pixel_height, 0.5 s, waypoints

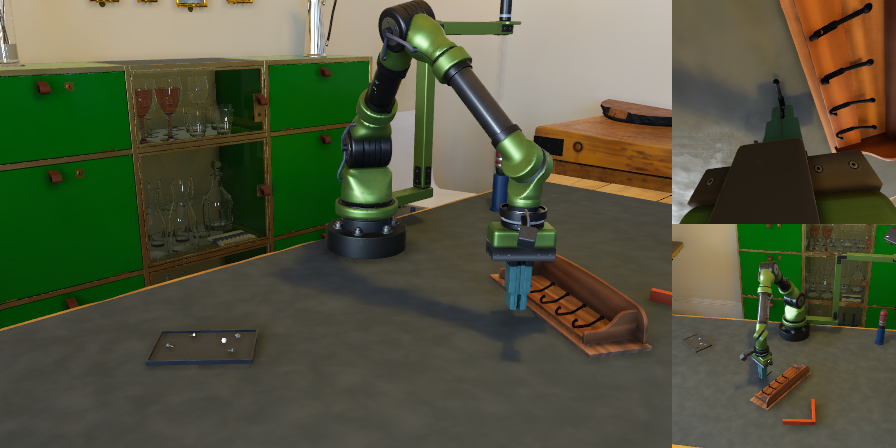R 283 407 936, 0 100 0, 100 0 -1, 4. Camera 443, 0 29 96, 100 0 0

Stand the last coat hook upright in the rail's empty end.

R516275055500566500496
